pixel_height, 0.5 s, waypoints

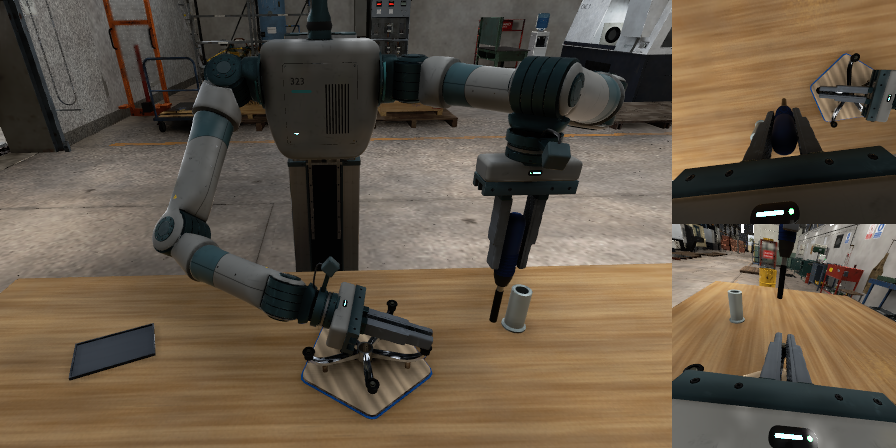R 148 503 527, 96 25 -15, -16 0 -99, 8. L 264 340 527, 0 100 0, -100 0 -2, 31. Camera 586, -1 46 89, 100 1 0

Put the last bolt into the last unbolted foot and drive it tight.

R423338079500500500492 L506257247500500500484
